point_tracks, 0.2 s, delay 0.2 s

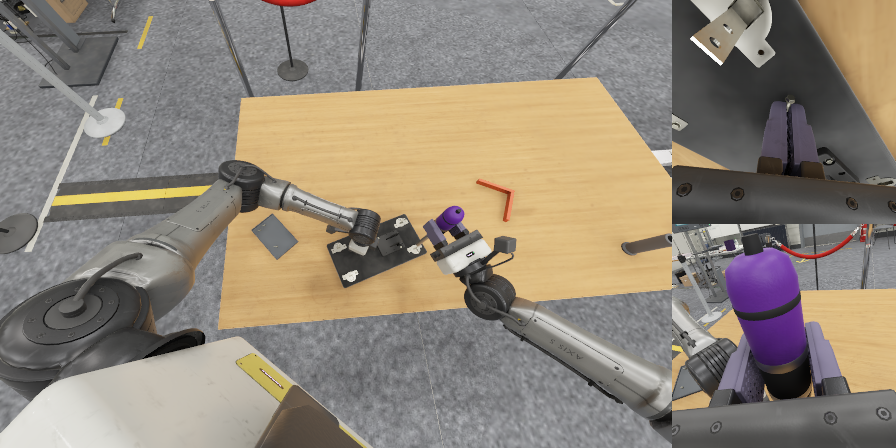R 229 -3 498, -44 -84 30, 90 -41 16, 36. L 85 74 753, 5 39 92, 45 -83 32, 2. Base. Head 34 68. Camera 1514, 0 -37 -93
0: (471.9, 270.6, 0.462)
1: (427.6, 226.8, 0.494)
2: (448.4, 216.4, 0.503)
10: (362.6, 232.6, 0.643)
11: (361.6, 242.2, 0.757)
12: (358.9, 247.8, 0.750)
base: (0.000, 0.000, 0.000)
head: (0.592, 1.195)

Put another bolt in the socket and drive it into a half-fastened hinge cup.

0: (472.1, 270.5, 0.461)
1: (434.5, 223.3, 0.496)
2: (442.1, 219.5, 0.499)
10: (362.8, 232.0, 0.636)
11: (361.7, 241.9, 0.750)
12: (359.3, 247.1, 0.744)
